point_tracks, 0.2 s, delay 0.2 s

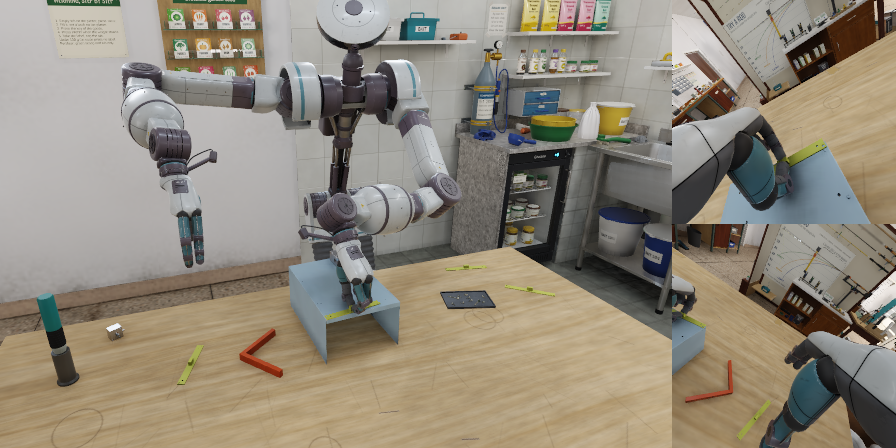R -340 52 1083, 1 93 37, 33 34 -88, 119, tips 21 -13 152, 30 130 154, 6 130 154. L 48 214 1133, 4 96 29, -48 -23 84, 0, tips 25 -46 133, 27 -70 135, 9 -56 78. Base. Camera 752, -1 -93 -37
0: (186.1, 197.0, 1.039)
1: (191.3, 234.1, 1.144)
2: (194.6, 256.7, 1.022)
3: (0.021, -0.013, 0.152)
4: (0.030, 0.130, 0.154)
5: (0.006, 0.130, 0.154)
10: (352.8, 263.7, 1.099)
11: (352.0, 306.9, 1.142)
12: (356.2, 310.0, 1.125)
13: (0.025, -0.046, 0.133)
14: (0.027, -0.070, 0.135)
15: (0.009, -0.056, 0.078)
base: (0.000, 0.000, 0.000)

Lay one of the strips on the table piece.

0: (186.0, 197.1, 1.039)
1: (191.3, 234.2, 1.144)
2: (194.6, 256.7, 1.022)
5: (0.006, 0.130, 0.155)
10: (352.7, 263.6, 1.101)
11: (351.9, 306.7, 1.144)
12: (356.0, 309.8, 1.127)
13: (0.027, -0.053, 0.131)
14: (0.029, -0.063, 0.132)
15: (0.009, -0.055, 0.079)
